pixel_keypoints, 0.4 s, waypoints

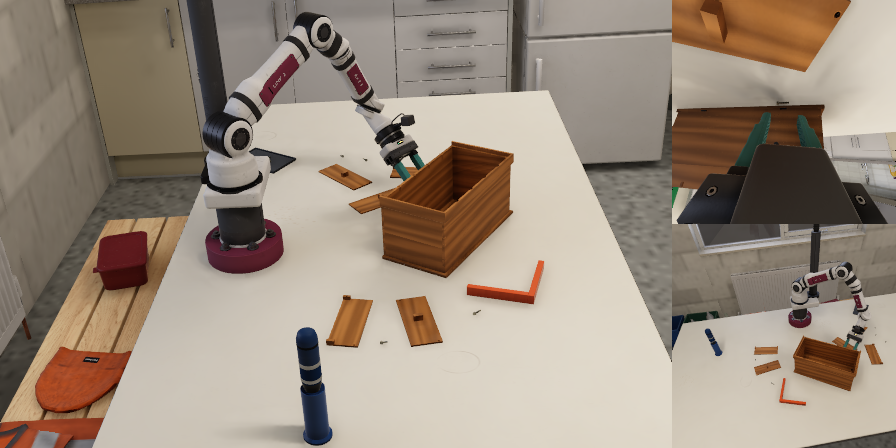R 213 -79 2004, 54 83 -16, 75 -39 53, 39. Camera 975, -8 -87 -49

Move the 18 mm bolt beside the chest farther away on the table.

R564395499584462496601449496
